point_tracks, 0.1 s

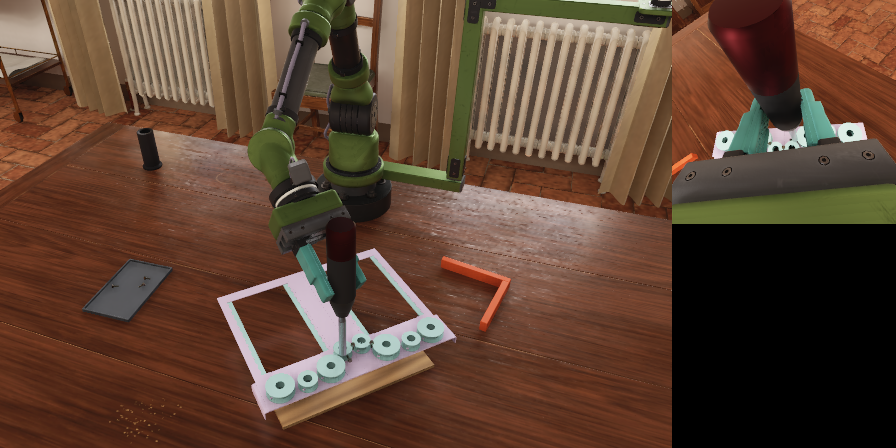R 6 78 747, 45 84 -30, -86 31 -40, 38. Camera 1478, -1 -81 -58
0: (300.5, 206.2, 0.783)
1: (358.6, 275.5, 0.758)
2: (320.7, 291.2, 0.735)

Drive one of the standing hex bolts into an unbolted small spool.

0: (302.0, 203.5, 0.778)
1: (357.5, 274.3, 0.751)
2: (325.9, 287.3, 0.732)
